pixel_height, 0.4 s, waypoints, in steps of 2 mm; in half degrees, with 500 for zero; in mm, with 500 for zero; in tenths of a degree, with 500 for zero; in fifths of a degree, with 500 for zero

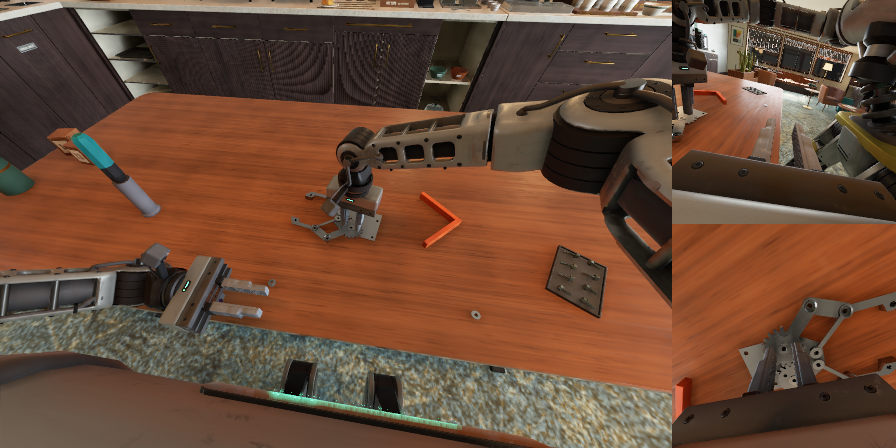R 39 439 344, 0 100 0, -92 0 39, 23. L -127 358 123, 99 0 -14, -14 0 -99, 24. Base. Head 8 52. Camera 1238, 0 79 61, 100 0 0

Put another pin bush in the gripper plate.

R368223419500500500500 L256300440500500500500 B500500500 E500500
